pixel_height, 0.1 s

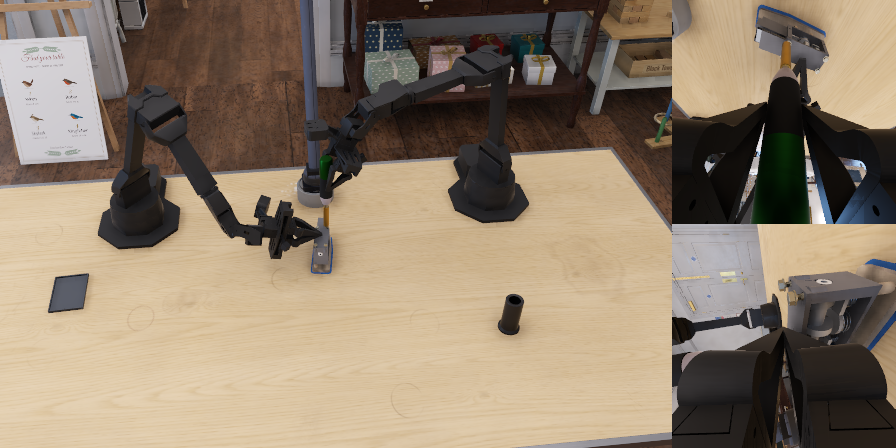R -50 1064 1228, 94 26 23, -25 97 -5, 0. L -26 939 1260, -46 88 -12, 25 0 -97, 31. Camera 1152, 0 64 76, 100 0 0

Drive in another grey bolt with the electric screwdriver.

R316232089500500500500 L327183213500500499495
